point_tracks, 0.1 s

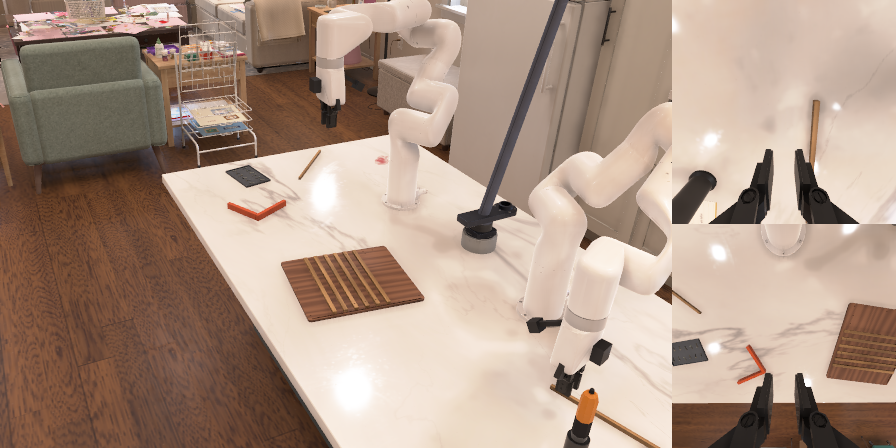R -20 -305 1868, -2 87 49, 46 44 -77, 22. L 463 310 1298, -2 87 49, 74 -32 59, 22. Camera 1740, 2 -87 -49
0: (328.8, 75.2, 1.810)
1: (324.7, 114.1, 1.884)
2: (331.3, 118.8, 1.852)
10: (580.6, 331.3, 1.239)
11: (573.5, 374.2, 1.310)
12: (562.4, 383.8, 1.285)

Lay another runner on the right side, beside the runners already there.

10: (583.2, 333.2, 1.243)
11: (576.0, 375.9, 1.315)
12: (565.0, 385.5, 1.290)
